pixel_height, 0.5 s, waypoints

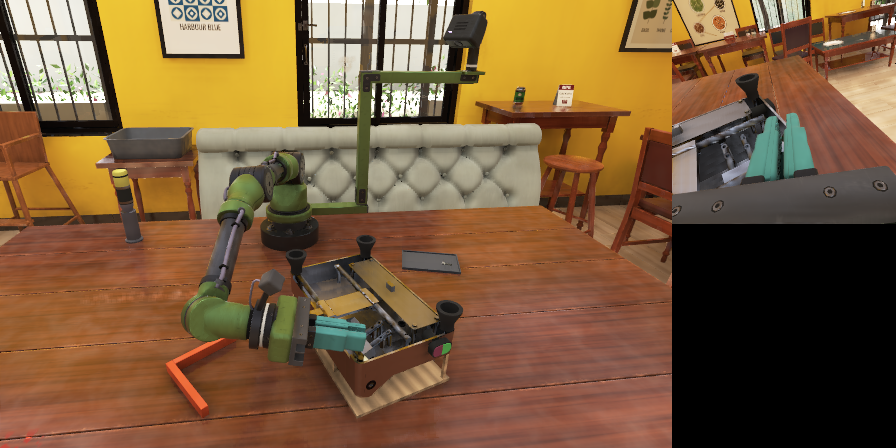R 34 396 467, 99 16 0, 0 0 -100, 8. Camera 535, 0 42 91, 100 -1 0

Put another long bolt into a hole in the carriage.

R358335141500500512492
